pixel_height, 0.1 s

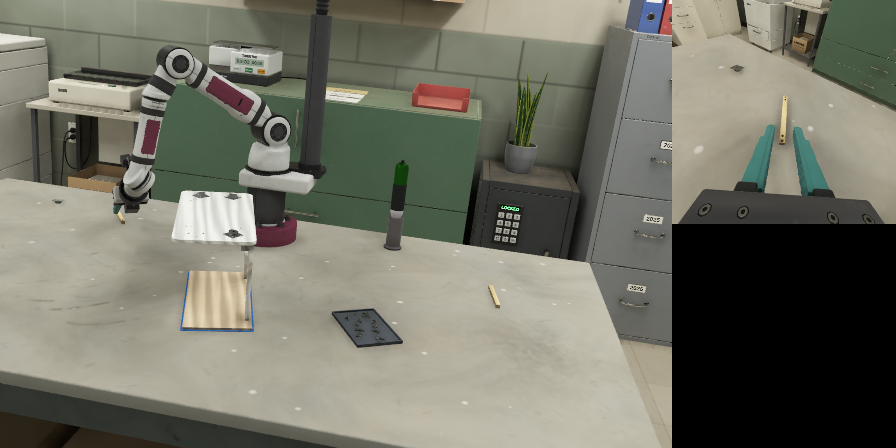R -502 626 1835, -35 57 74, 90 0 43, 26. Camera 669, 3 32 95, 100 -9 0

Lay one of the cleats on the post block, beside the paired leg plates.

R122209039500500500496
